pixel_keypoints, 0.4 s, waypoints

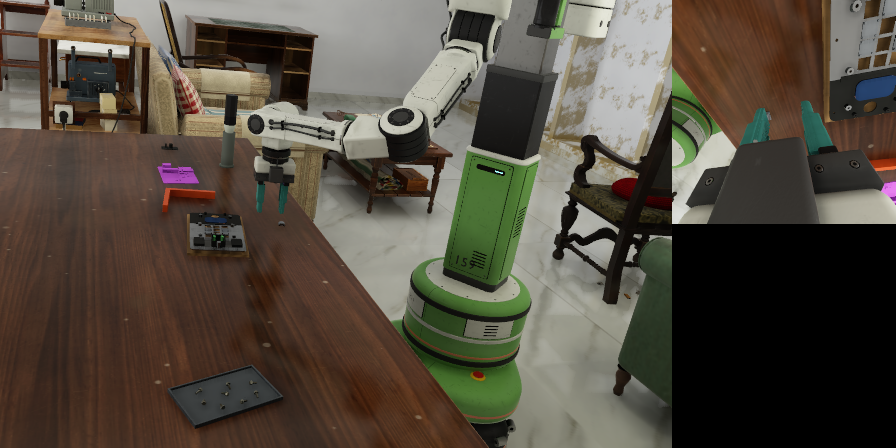R -163 -43 1634, -13 92 36, -97 -5 -24, 44. Base. Camera 629, 13 -92 -36

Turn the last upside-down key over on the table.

R452408514460477513434476514 B500500500
